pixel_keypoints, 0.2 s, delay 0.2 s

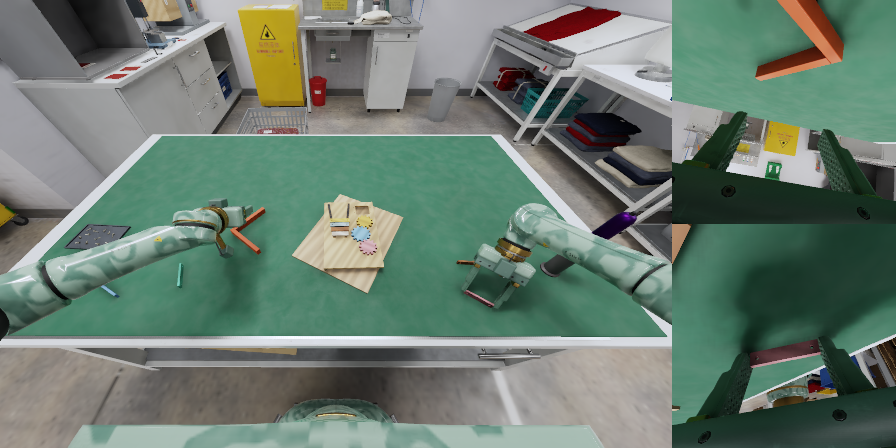R 376 183 581, -34 88 32, 81 45 -38, 68. L -296 -42 659, -4 -25 97, -100 3 -3, 73. Base. Head 0 50. Camera 580, 0 -65 -76

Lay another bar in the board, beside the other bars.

R673541480630588479662613484 L380491500383478500415477500 B500500500
